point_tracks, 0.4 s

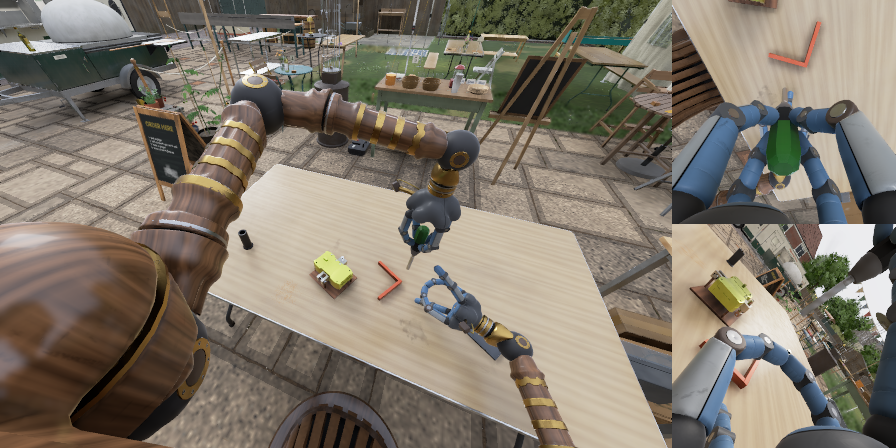R 301 211 775, -74 -50 45, 67 -62 42, 0, tips 0 -7 163, 136 0 165, 0 7 163, -136 0 166. L 246 48 670, -1 71 71, -11 -70 70, 25, tips 0 22 178, 22 0 179, 0 -23 178, -22 0 178. Base. Head 23 46. Camera 1637, 0 -70 -72
0: (457.5, 308.1, 0.721)
1: (421.5, 286.9, 0.771)
2: (424.4, 282.6, 0.779)
3: (0.000, -0.007, 0.163)
4: (0.136, 0.000, 0.165)
5: (0.000, 0.007, 0.163)
6: (-0.136, 0.000, 0.166)
10: (431.1, 208.6, 0.585)
11: (415.6, 233.5, 0.686)
12: (421.2, 244.9, 0.655)
13: (0.000, 0.022, 0.178)
14: (0.022, 0.000, 0.179)
15: (0.000, -0.023, 0.178)
16: (-0.022, 0.000, 0.178)
base: (0.000, 0.000, 0.000)
head: (0.394, 0.799)

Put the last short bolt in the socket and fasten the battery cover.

0: (448.7, 307.3, 0.743)
1: (416.4, 283.9, 0.777)
2: (419.2, 280.1, 0.787)
3: (0.000, -0.005, 0.162)
5: (-0.001, 0.006, 0.162)
6: (-0.140, 0.000, 0.162)
10: (444.3, 218.5, 0.573)
11: (427.7, 244.3, 0.669)
12: (432.0, 252.4, 0.648)
13: (0.002, -0.004, 0.161)
14: (-0.017, 0.001, 0.152)
15: (-0.001, 0.016, 0.150)
16: (0.016, 0.000, 0.152)
head: (0.392, 0.799)
